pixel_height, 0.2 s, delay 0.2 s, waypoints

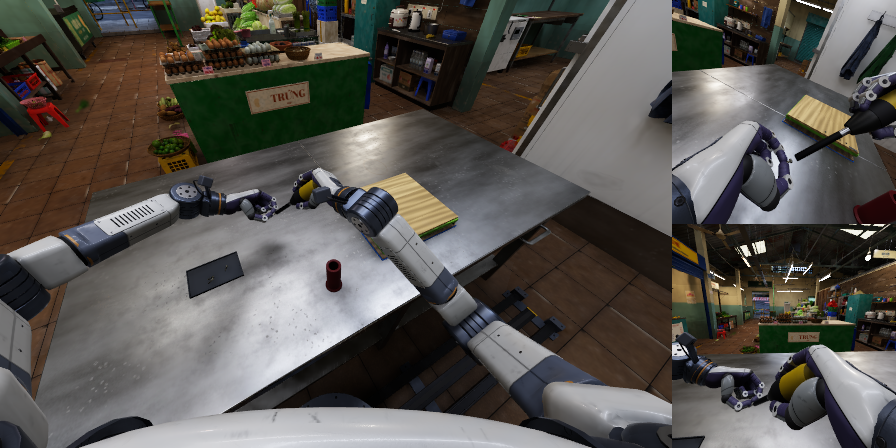R -90 371 427, -71 67 23, -9 -41 91, 27, tips 15 24 124, 24 65 125, 5 66 125, -10 43 56, -22 42 51. L -181 477 461, 77 57 -28, -34 0 -94, 0, tips 18 -40 106, 20 -53 107, 7 -45 64, -10 -42 58, -22 -41 52. Base. Head 0 48. Camera 598, 0 74 67, 100 0 0

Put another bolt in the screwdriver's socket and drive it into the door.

R299195228500500500485t503529490i498487495m501488495r500500500l501499501 L274216120500500500501t501497499i499502498m500500500r500500500l501501501 B500500500 E497502
